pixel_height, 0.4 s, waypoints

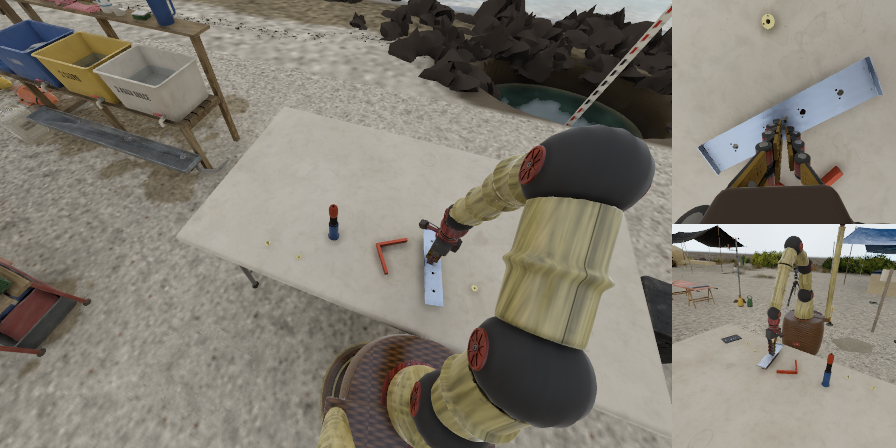R 353 863 386, 3 100 -1, -57 1 -82, 6. Base. Camera 937, 0 85 53, 100 0 0

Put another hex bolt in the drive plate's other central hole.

R430258071500500500494 B500499500
